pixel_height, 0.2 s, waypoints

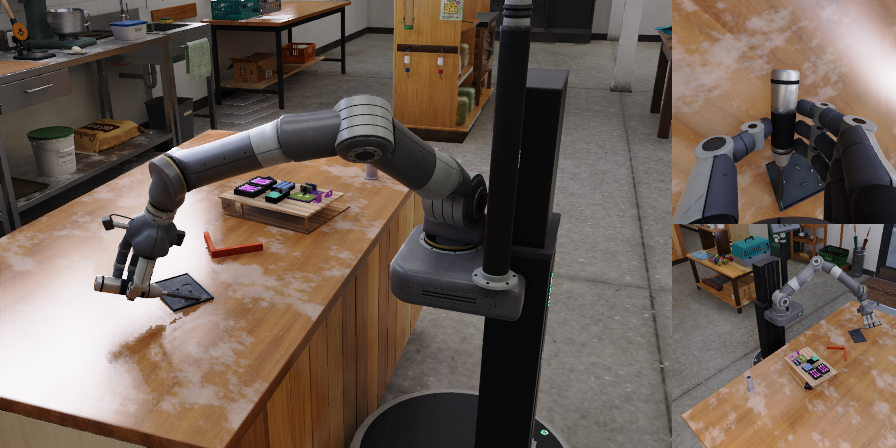R -443 677 1278, -43 90 6, -25 -19 95, 26, tips 0 -26 175, 30 23 177, 0 24 177, -30 24 177. Base. Camera 751, -1 39 92, 100 2 0

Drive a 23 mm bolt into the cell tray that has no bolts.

R133282075512505504485t500525490i500486496m500487496r500486495 B500500500
